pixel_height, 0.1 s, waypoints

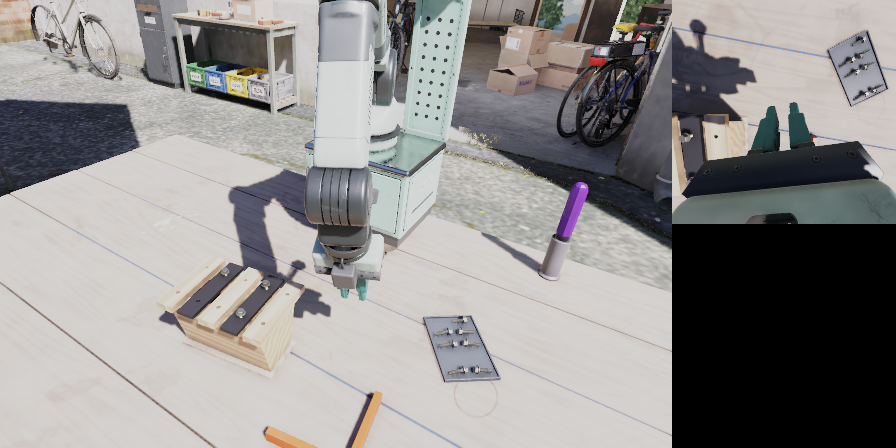R 40 454 526, 13 94 33, 97 -6 -23, 18. Camera 596, 1 53 85, 100 -2 0

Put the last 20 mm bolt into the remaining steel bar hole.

R383297123517456499500
